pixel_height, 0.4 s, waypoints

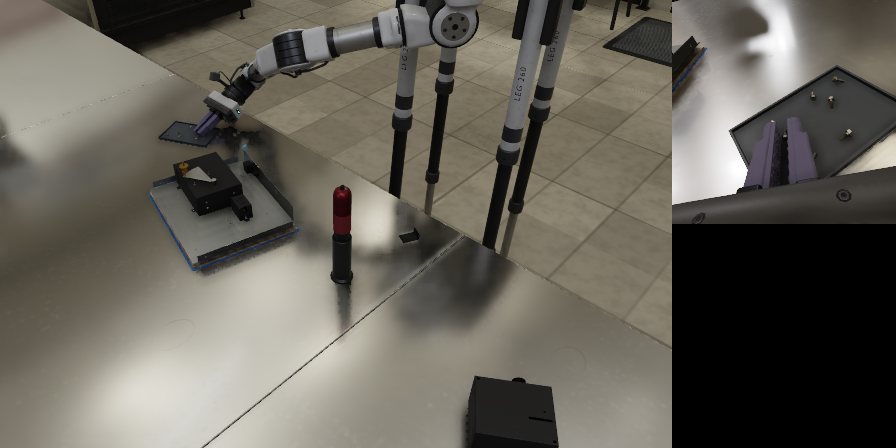R -384 838 1409, -63 43 -64, -71 0 70, 9. Base. Camera 856, 0 64 77, 100 0 0

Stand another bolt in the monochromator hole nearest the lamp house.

R199128023500501500492 B500500500
